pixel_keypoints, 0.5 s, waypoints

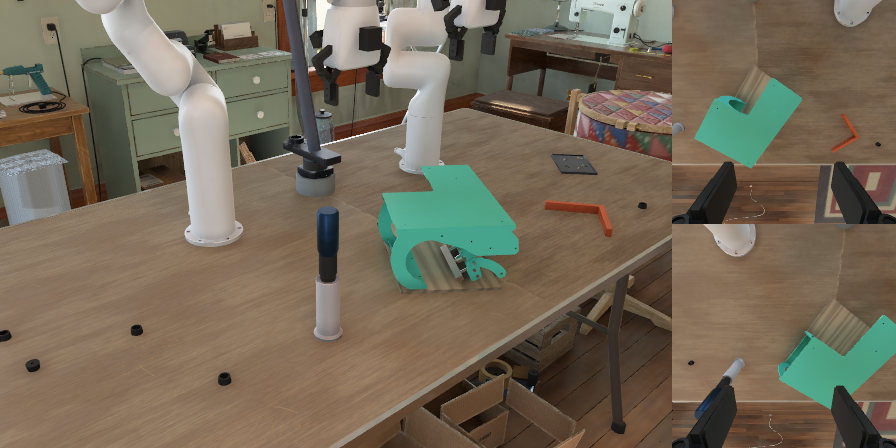R 29 -232 1110, 0 90 44, 77 -28 58, 89. L 269 -341 1232, 0 90 43, 77 -27 58, 89. Camera 616, 0 -90 -43

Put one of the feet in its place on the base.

R511200483488312489531301478 L651150505658239503629249506
